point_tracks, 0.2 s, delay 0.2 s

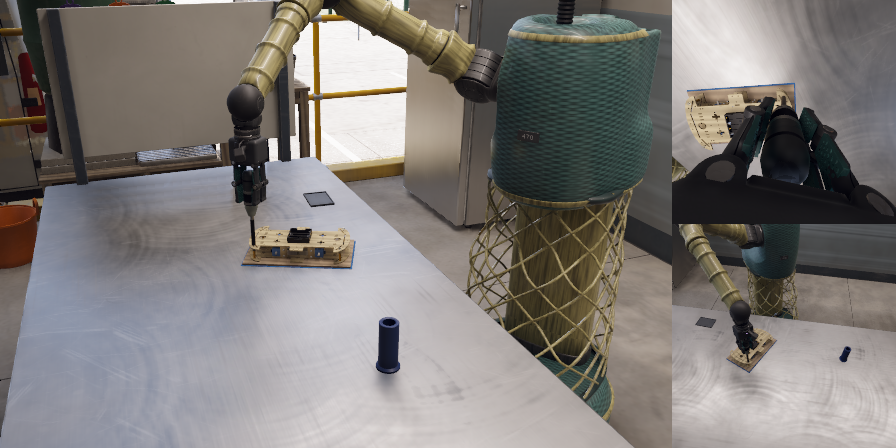R -213 -73 1609, 0 92 39, -90 -17 40, 35. Base. Camera 750, -1 -92 -39
0: (247.1, 147.3, 1.562)
1: (259.1, 195.4, 1.598)
2: (240.5, 192.1, 1.620)
base: (0.000, 0.000, 0.000)

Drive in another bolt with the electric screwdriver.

0: (247.3, 151.0, 1.565)
1: (257.4, 198.6, 1.603)
2: (242.1, 195.9, 1.621)
